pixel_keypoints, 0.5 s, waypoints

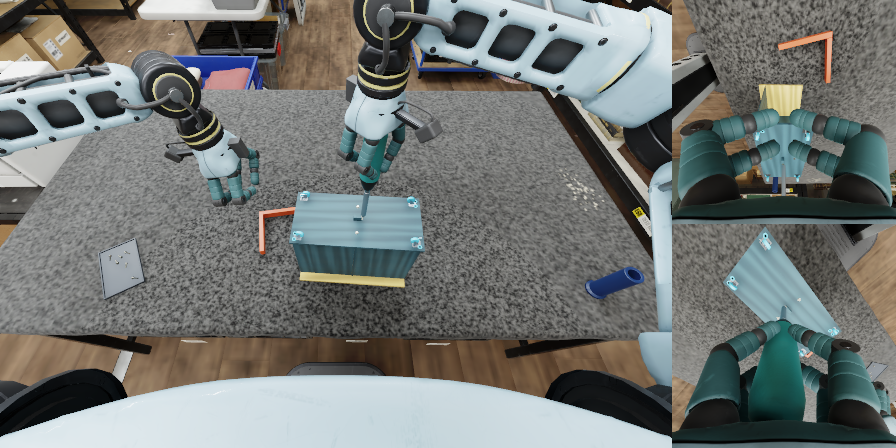R 55 -100 441, 0 51 86, -71 60 -36, 7, tips 22 -11 128, 19 12 129, -19 4 126, -19 -8 127. L -172 -63 528, 21 53 82, 7 -85 53, 8, tips 19 12 109, 19 -12 109, -19 -12 110, -19 12 110. Base. Head 0 58. Camera 1434, 0 -53 -85

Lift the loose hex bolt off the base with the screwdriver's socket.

R543306494537402493529412498t496519490i500468478m500476483r500527482 L377381499t500500500i500501500m500500500r500500500 B500500500
